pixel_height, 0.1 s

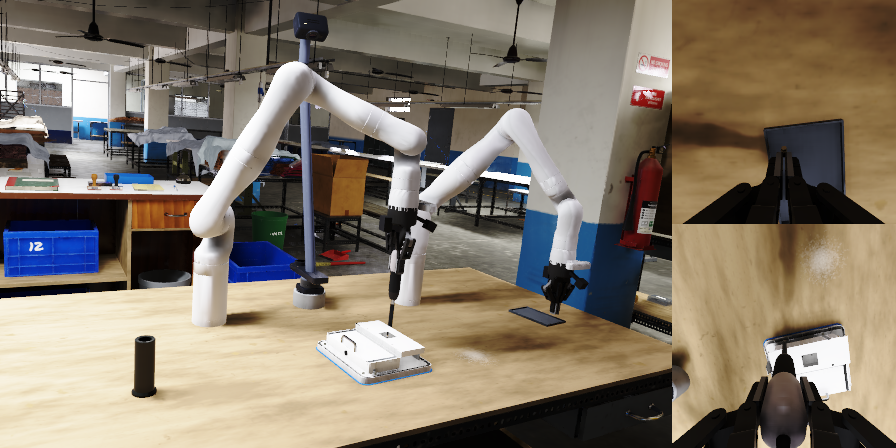R 182 327 1345, -1 100 0, 31 0 -95, 34. L 740 503 1653, 0 100 0, -90 0 -44, 2. Camera 551, 1 18 98, 100 -8 0

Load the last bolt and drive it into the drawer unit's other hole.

R396261225500500500466 L556292092500502501501
